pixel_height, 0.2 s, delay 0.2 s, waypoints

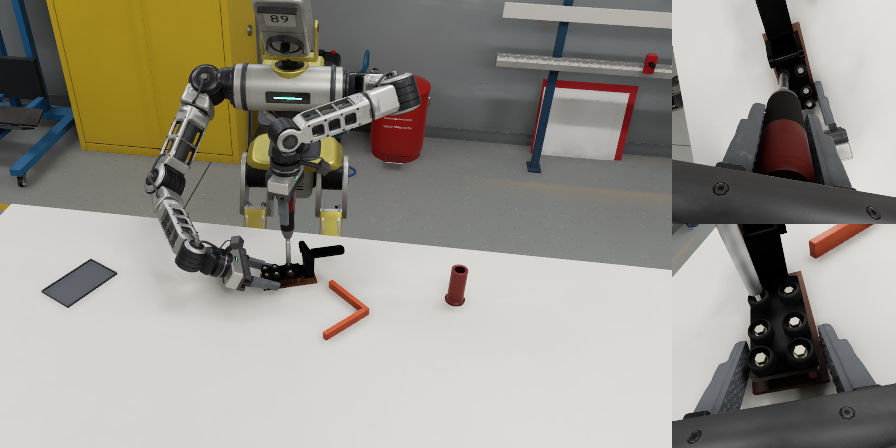R -133 1039 1205, 86 46 21, 24 0 -97, 58. L -93 869 1228, 1 100 0, -28 0 -96, 33. Base. Camera 1055, 1 59 81, 100 -2 0

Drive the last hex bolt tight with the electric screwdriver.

R271276016499500500487 L287216180499501500477 B500500500
